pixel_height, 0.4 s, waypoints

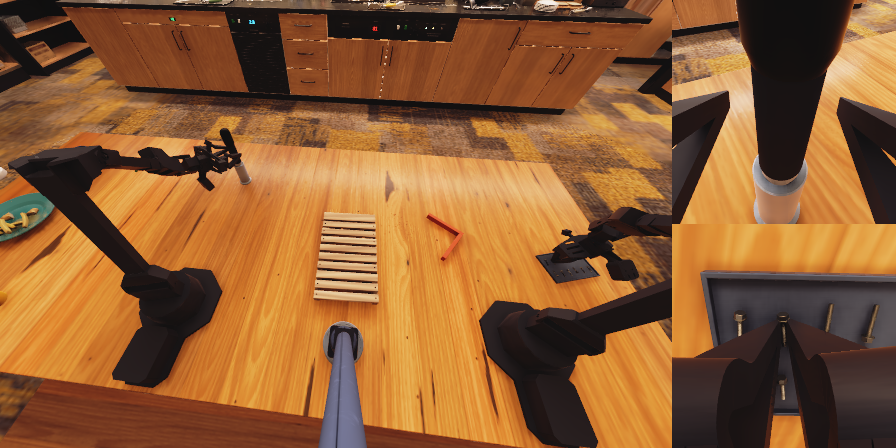R 699 644 322, 0 100 0, 97 0 24, 3. L -380 518 702, 57 31 76, 80 0 -60, 60. Camera 659, 0 81 59, 100 0 0

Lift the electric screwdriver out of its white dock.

R555260015500500500497 L233151140500500500490
